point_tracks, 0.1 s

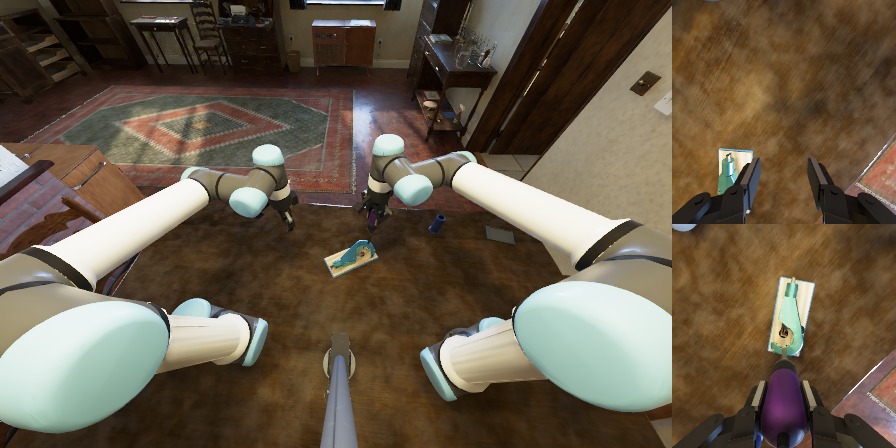R 135 -27 794, 0 62 78, -59 -63 50, 35. L -179 -9 812, 0 61 80, -51 -68 52, 50. Camera 857, 0 -61 -79
0: (378.2, 190.6, 0.699)
1: (378.4, 220.3, 0.780)
2: (367.9, 210.8, 0.807)
10: (279.1, 197.5, 0.717)
11: (282.0, 214.2, 0.831)
12: (289.7, 227.2, 0.794)

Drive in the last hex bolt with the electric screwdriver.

0: (384.8, 194.0, 0.690)
1: (381.1, 220.7, 0.779)
2: (376.9, 216.9, 0.789)
10: (278.9, 197.5, 0.717)
11: (282.0, 214.1, 0.830)
12: (289.7, 227.2, 0.794)
